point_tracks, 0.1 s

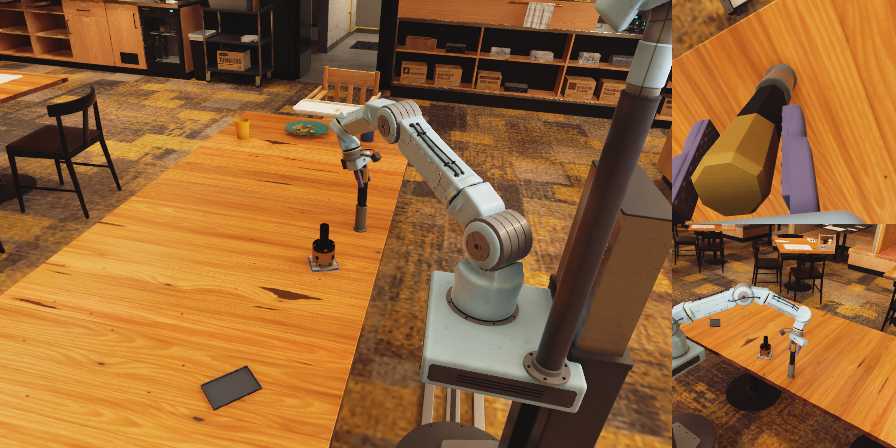R 84 -135 1651, 28 90 32, -46 42 -78, 46. Base. Camera 881, 4 -87 -49
0: (350.4, 147.7, 1.613)
1: (364.4, 178.7, 1.677)
2: (356.1, 185.9, 1.625)
base: (0.000, 0.000, 0.000)

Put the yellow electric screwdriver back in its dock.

0: (350.4, 147.1, 1.609)
1: (364.4, 178.2, 1.674)
2: (356.1, 185.3, 1.622)
